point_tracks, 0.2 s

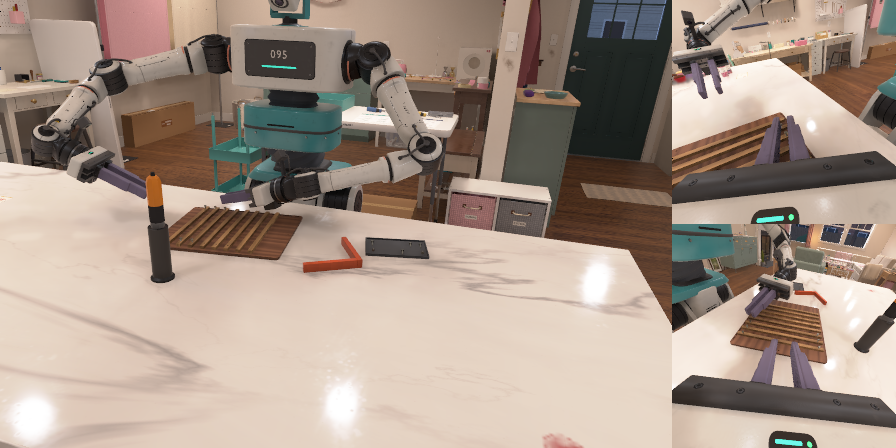R -474 -83 1249, 88 46 13, -6 36 -93, 25. L -291 -70 1359, -86 9 51, 46 -30 83, 13. Base. Camera 495, 4 -93 -37
0: (98.9, 166.6, 1.234)
1: (147.9, 186.8, 1.270)
2: (140.5, 192.2, 1.228)
10: (261.9, 191.5, 1.298)
11: (231.0, 195.4, 1.372)
12: (223.2, 198.5, 1.345)
base: (0.000, 0.000, 0.000)

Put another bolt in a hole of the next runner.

0: (98.9, 166.7, 1.234)
1: (147.9, 186.8, 1.270)
2: (140.6, 192.2, 1.229)
10: (272.3, 186.4, 1.273)
11: (243.7, 194.4, 1.356)
12: (235.1, 196.6, 1.329)
